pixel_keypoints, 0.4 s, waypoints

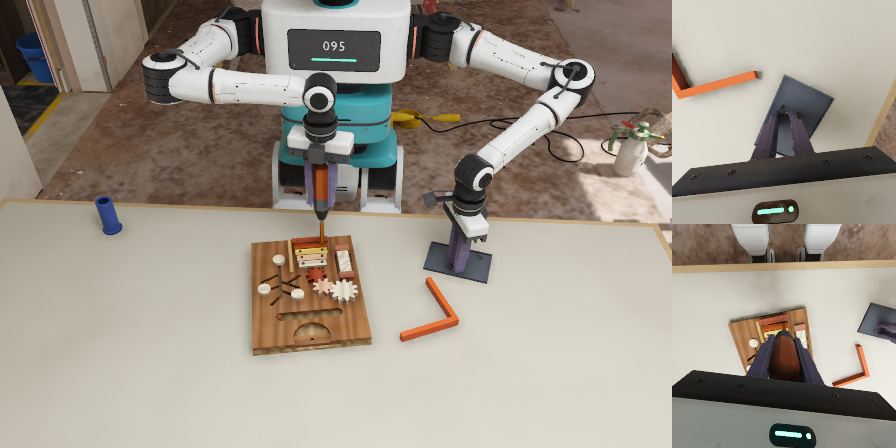R -32 -57 1282, -1 75 66, 97 15 -17, 34. L 280 90 1357, 0 75 66, -25 -64 73, 21. Base. Camera 975, 0 -75 -66

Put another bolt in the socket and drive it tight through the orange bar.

R485392503476458502494462503 L626498501616549499621564502
